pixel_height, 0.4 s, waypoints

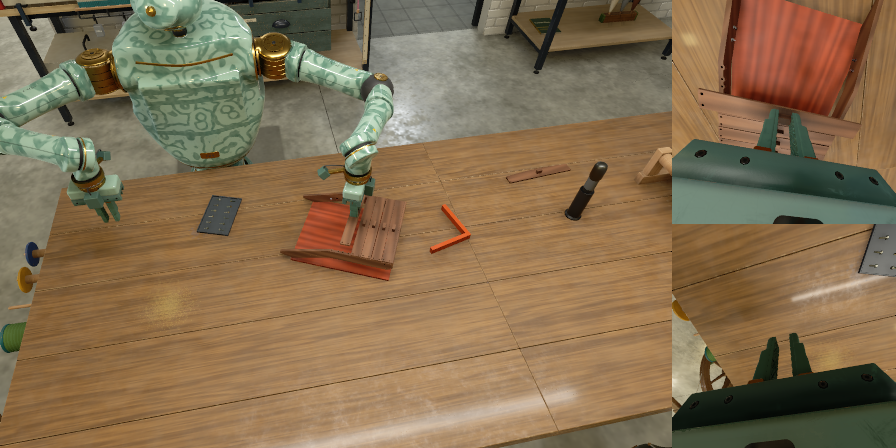R -577 906 785, 1 100 -1, 99 -1 17, 17. L 53 936 837, -1 100 0, 25 0 97, 17. Base. Camera 1068, 0 77 64, 100 0 0

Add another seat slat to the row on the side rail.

R110215162 L354209130499500500483 B500500500
